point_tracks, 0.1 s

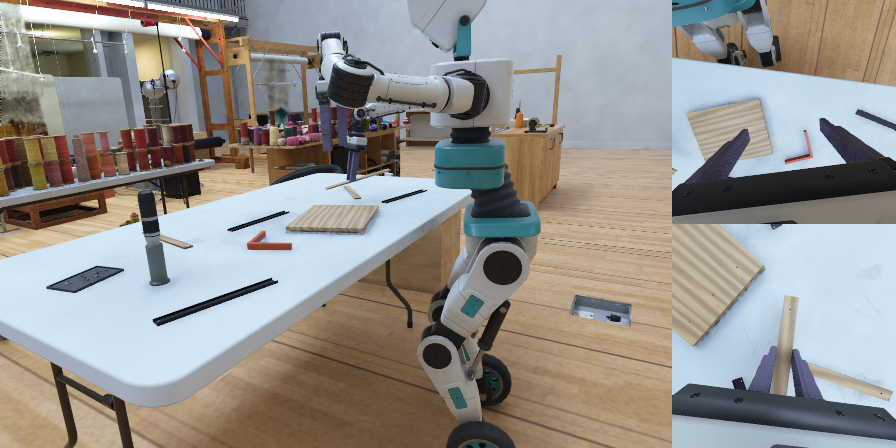R 62 -188 1854, -11 97 20, -33 -23 92, 27. L -1 -221 1254, 5 96 26, -30 27 -92, 128. Base. Camera 409, -5 -96 -26
0: (353.8, 147.4, 1.830)
1: (352.4, 177.8, 1.832)
2: (348.2, 176.3, 1.875)
10: (332.4, 97.9, 1.223)
11: (326.2, 145.8, 1.186)
12: (342.3, 140.2, 1.322)
base: (0.000, 0.000, 0.000)

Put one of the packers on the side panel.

0: (348.7, 147.3, 1.791)
1: (347.2, 178.1, 1.796)
2: (343.3, 177.2, 1.824)
10: (332.3, 97.6, 1.222)
11: (326.1, 145.7, 1.186)
12: (342.1, 140.0, 1.322)
